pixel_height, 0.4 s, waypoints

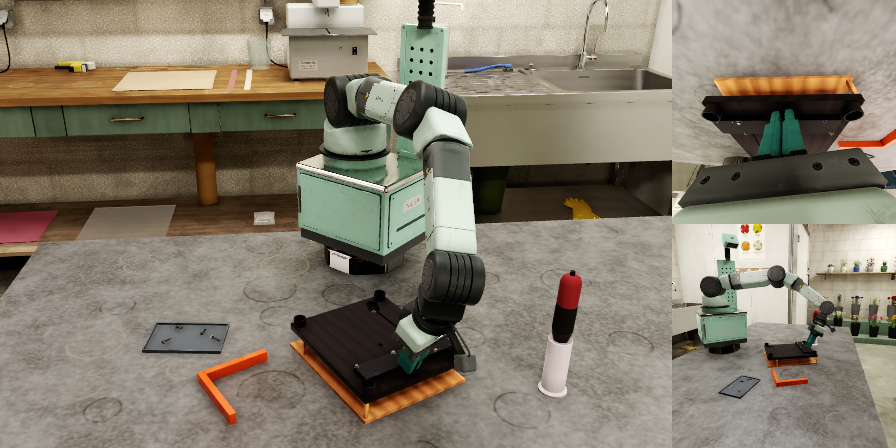R 123 639 889, -19 91 38, -78 10 -62, 6. Camera 712, 0 40 92, 100 0 0

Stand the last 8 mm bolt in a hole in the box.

R409359074501501500494
